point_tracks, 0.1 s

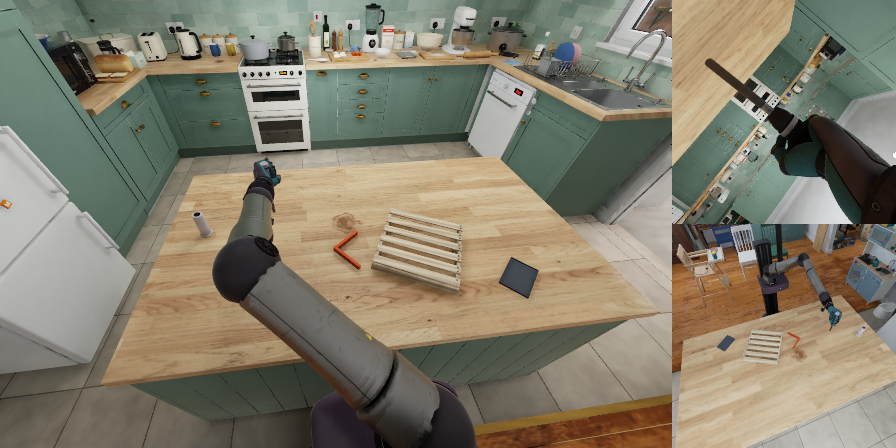R -193 -187 907, 54 -52 66, -84 -28 47, 0, tips 35 64 102, 20 39 67, 6 37 67, -9 34 62, -22 32 60. Base. Camera 807, 0 -70 -71
0: (253.6, 183.4, 0.827)
1: (281.7, 169.6, 0.902)
2: (277.4, 168.6, 0.912)
3: (0.035, 0.064, 0.102)
4: (0.020, 0.039, 0.067)
5: (0.006, 0.037, 0.067)
6: (-0.009, 0.034, 0.062)
7: (-0.022, 0.032, 0.060)
base: (0.000, 0.000, 0.000)

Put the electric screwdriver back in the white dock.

0: (253.6, 183.2, 0.826)
1: (281.7, 169.6, 0.901)
2: (277.5, 168.5, 0.911)
3: (0.034, 0.065, 0.102)
4: (0.020, 0.046, 0.058)
5: (0.005, 0.047, 0.059)
6: (-0.011, 0.044, 0.054)
7: (-0.023, 0.042, 0.048)
base: (0.000, 0.056, -0.002)
